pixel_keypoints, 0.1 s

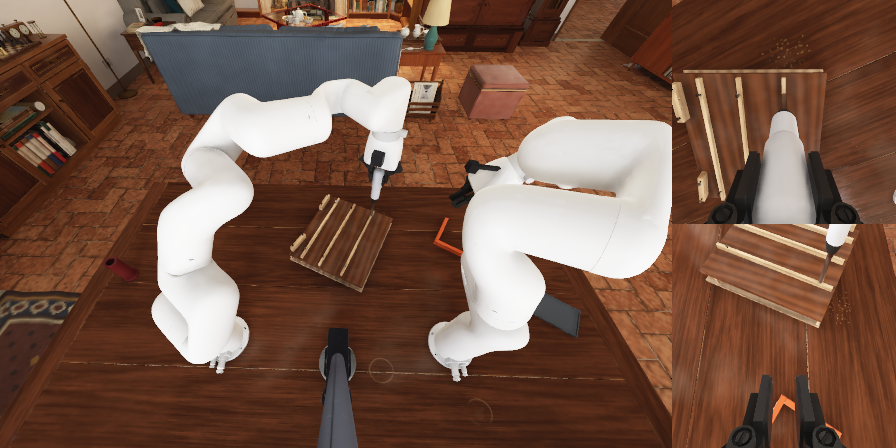R 370 -76 733, -64 44 63, 3 -81 59, 17. L 134 -152 774, 0 58 81, 90 36 -26, 34. Camera 799, 0 -59 -81

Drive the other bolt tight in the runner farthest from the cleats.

R665427500 L546381507543430511537427499
